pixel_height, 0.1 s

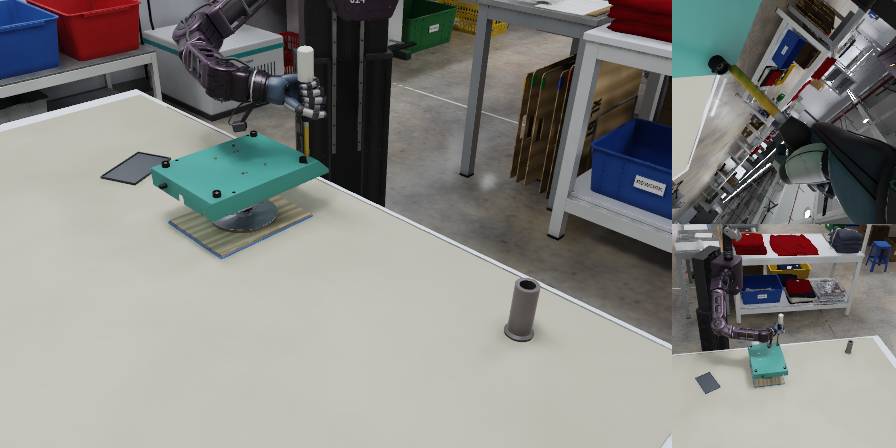R -19 450 1165, 73 8 -68, 67 11 74, 0, tips 29 54 86, 17 32 57, 5 30 57, -8 27 53, -18 26 51. Base. Camera 705, 0 51 86, 100 -1 0

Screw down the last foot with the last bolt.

R323111252498499501500t500502499i501506491m499510494r499511492l500508490 B500500500
